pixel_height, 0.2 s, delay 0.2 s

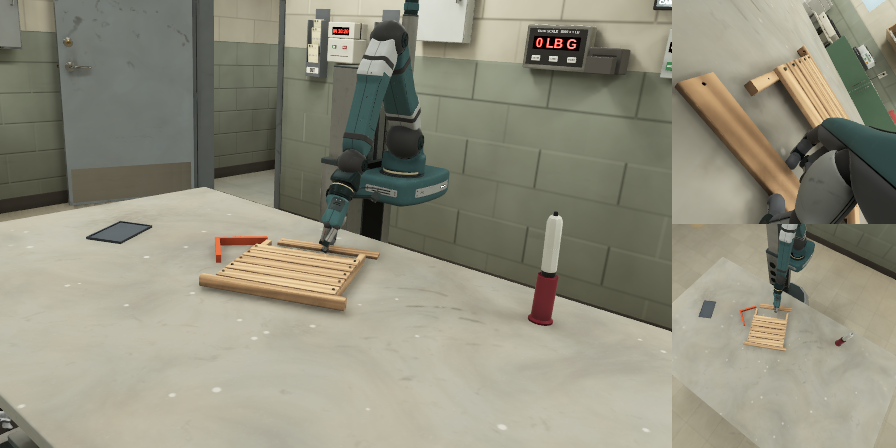R 6 501 1406, -20 98 5, -24 0 -97, 20, tips 17 23 107, 17 71 107, 6 45 63. Base. Camera 501, 2 29 96, 100 -6 0

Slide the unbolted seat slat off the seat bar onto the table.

R326249000500500500507t499495500i500506500m500499503 B500500500
